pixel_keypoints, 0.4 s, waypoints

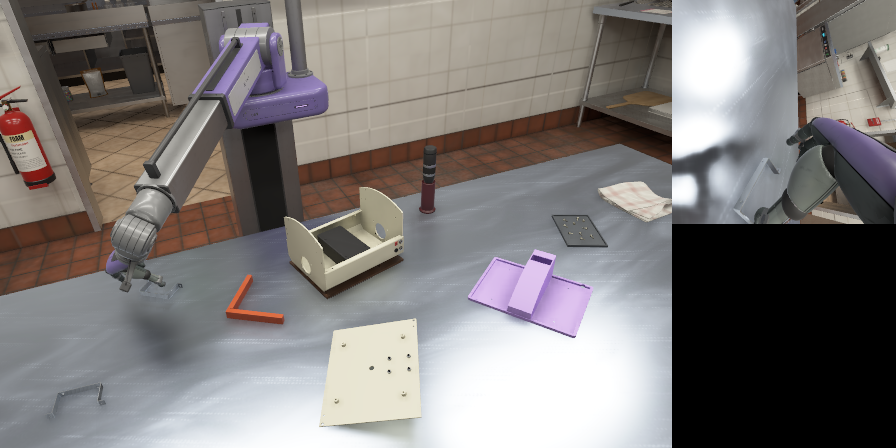R -457 133 1076, 21 51 83, -96 -5 27, 59, tips 15 -6 121, 16 100 120, 6 37 87, -9 31 78, -18 32 70. Base. Camera 711, -6 -84 -53

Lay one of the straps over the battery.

R291565529333600527308596526t500499500i500500500m500500500r500500499l501500501
